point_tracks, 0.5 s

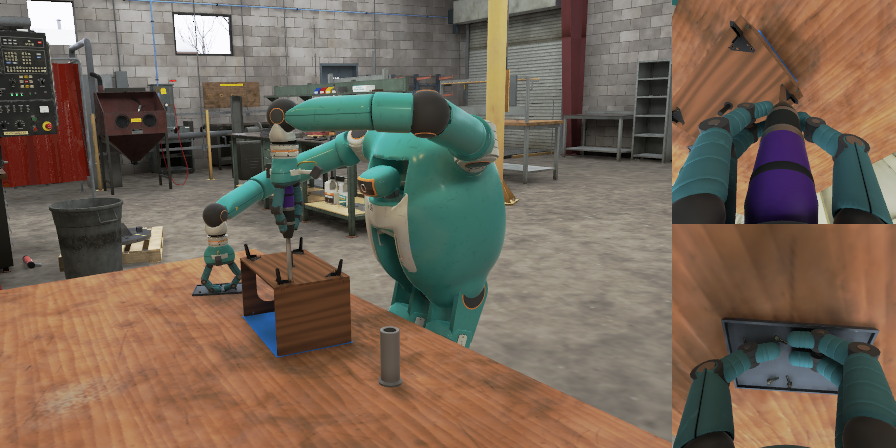R -340 202 1828, 5 97 23, -98 10 -19, 7, tips 0 -13 129, 12 11 130, -12 12 131. L -108 1 1330, 1 98 20, -32 20 -93, 21, tips 0 19 144, 12 -19 146, -12 -18 146. Base. Camera 1319, -3 -98 -20
0: (218.1, 252.0, 1.800)
1: (226.5, 289.8, 1.830)
2: (217.4, 290.8, 1.825)
3: (0.000, -0.013, 0.129)
4: (0.012, 0.011, 0.130)
5: (-0.012, 0.012, 0.131)
10: (284.1, 168.6, 1.306)
11: (281.9, 225.2, 1.311)
12: (289.3, 221.5, 1.349)
13: (0.000, 0.019, 0.144)
14: (0.012, -0.019, 0.146)
15: (-0.012, -0.018, 0.146)
base: (0.000, 0.000, 0.000)

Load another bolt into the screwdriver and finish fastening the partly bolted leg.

0: (218.1, 252.7, 1.800)
1: (227.0, 290.4, 1.831)
2: (217.1, 291.6, 1.825)
3: (0.000, -0.012, 0.129)
4: (0.012, 0.016, 0.133)
5: (-0.012, 0.011, 0.131)
10: (283.7, 169.6, 1.306)
11: (282.2, 225.4, 1.319)
12: (288.3, 223.1, 1.342)
13: (0.000, -0.010, 0.129)
14: (0.012, 0.006, 0.134)
15: (-0.012, 0.003, 0.137)
